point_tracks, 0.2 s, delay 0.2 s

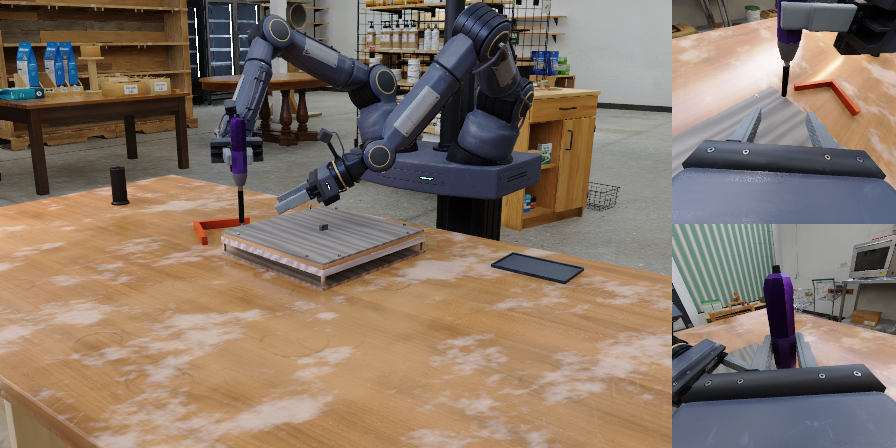R -197 -133 1331, 20 29 -94, -98 6 -19, 31. L -111 -43 1364, -89 44 10, -2 -27 96, 64. Base. Camera 431, 0 -96 -27
0: (235.1, 146.9, 1.443)
1: (250.8, 157.3, 1.336)
2: (225.7, 158.2, 1.326)
10: (332.8, 176.3, 1.351)
11: (282.7, 197.6, 1.404)
12: (280.5, 207.4, 1.323)
base: (0.000, 0.000, 0.000)

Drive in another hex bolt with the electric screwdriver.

0: (234.8, 148.2, 1.444)
1: (243.0, 159.2, 1.334)
2: (233.1, 159.6, 1.330)
10: (332.7, 176.3, 1.351)
11: (282.6, 197.6, 1.404)
12: (280.4, 207.4, 1.323)
